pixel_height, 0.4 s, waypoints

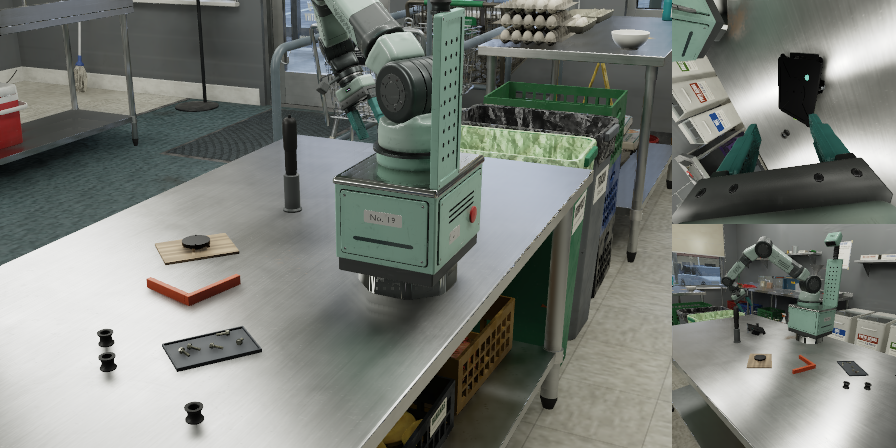R 81 517 2058, 39 85 -37, -61 53 58, 68. Camera 713, -1 35 94, 100 2 0

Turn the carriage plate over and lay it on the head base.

R377158113466527472500
